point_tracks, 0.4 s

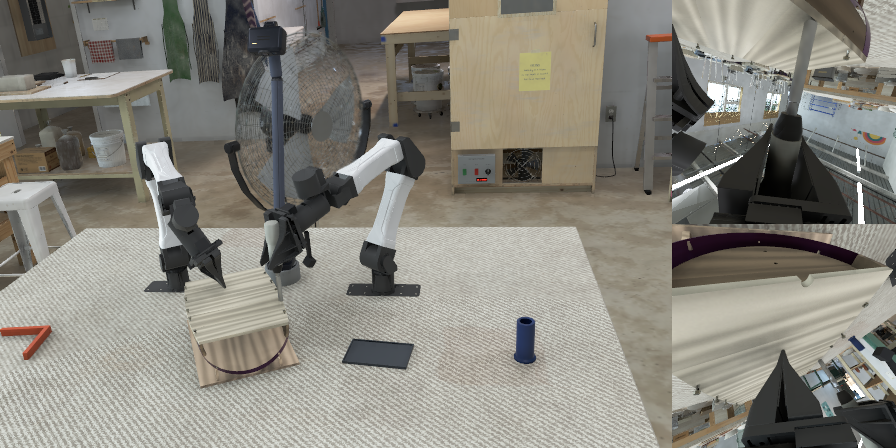R -280 149 1634, 60 80 -2, 75 -55 37, 0. L -154 90 1505, -68 55 -49, 68 23 -70, 29. Camera 852, -8 -92 -37
0: (192.7, 244.6, 1.637)
1: (218.4, 285.7, 1.631)
2: (225.0, 280.9, 1.638)
10: (304.7, 233.2, 1.564)
11: (274.3, 265.2, 1.488)
12: (261.1, 259.4, 1.523)

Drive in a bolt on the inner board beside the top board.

0: (192.6, 244.6, 1.637)
1: (218.4, 285.7, 1.631)
2: (224.9, 280.9, 1.638)
10: (304.7, 233.4, 1.564)
11: (272.9, 264.8, 1.492)
12: (262.4, 260.2, 1.519)
